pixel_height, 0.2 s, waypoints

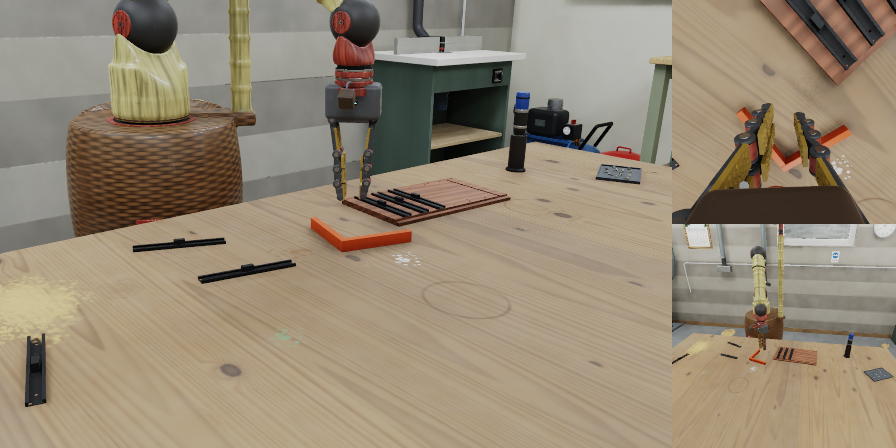R 34 309 1128, 1 100 1, 99 -1 -12, 24. Base. Camera 389, 0 32 95, 100 -2 0

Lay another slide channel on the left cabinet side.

R335192078499520501500 B500500500
